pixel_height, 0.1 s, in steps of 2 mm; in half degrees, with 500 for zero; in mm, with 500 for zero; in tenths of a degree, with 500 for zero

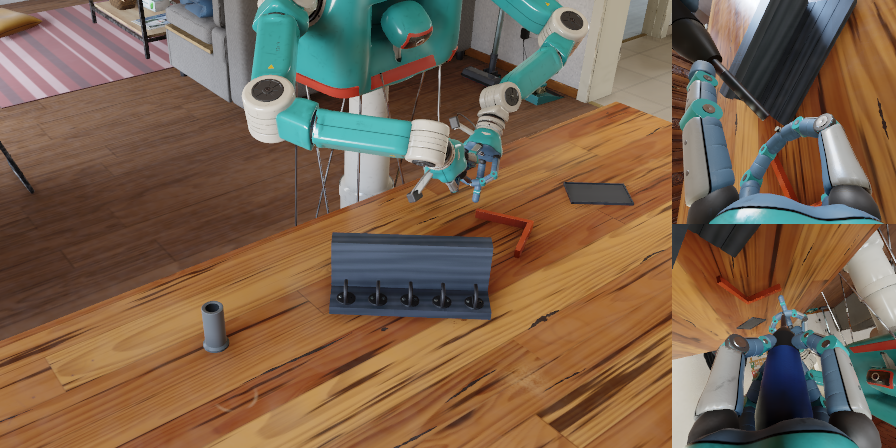R 231 710 1307, 36 61 71, -12 -72 68, 28, tips 0 -20 123, 20 0 123, 0 21 123, -21 0 122. L 286 806 1413, -36 62 -70, -89 0 46, 0, tips 0 5 111, 87 0 116, 0 -6 111, -87 0 116. Base. Camera 1702, 0 54 84, 100 0 0

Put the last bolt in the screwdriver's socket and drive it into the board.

R454168494500500500485t501532477i459498466m502458466r540497468 L469184448t500498498i500500500m500504497r500500500 B500500500
